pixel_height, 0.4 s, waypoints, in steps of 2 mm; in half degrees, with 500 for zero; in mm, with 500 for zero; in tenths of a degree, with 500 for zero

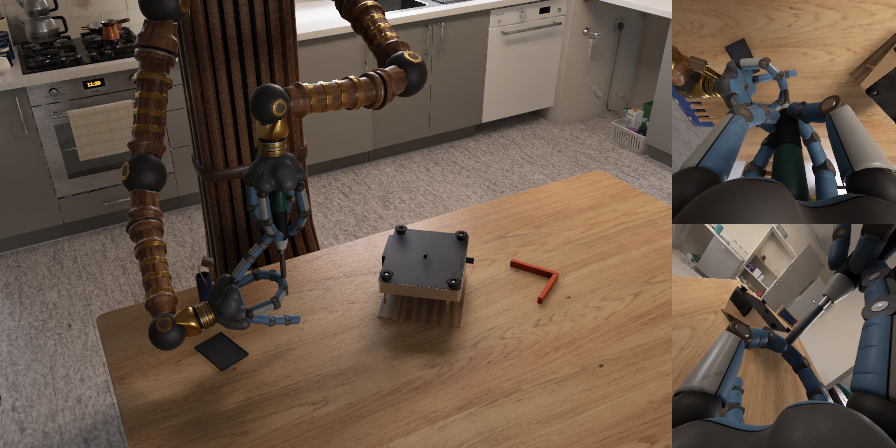R -153 892 1249, 89 -16 42, 43 0 -90, 0, tips 0 -8 163, 127 0 171, 0 9 163, -124 0 173. L -159 762 1259, -2 100 -9, 37 9 92, 22, tips 0 21 177, 13 -8 176, -13 -21 177, -26 12 176. Base. Camera 1832, -2 51 86, 100 4 0

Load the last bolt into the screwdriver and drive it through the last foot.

R284278470499500501500t500501499i506500496m501498498r490500494 L276226537500500500485t504479487i471506478m509537474r530488482 B500500500
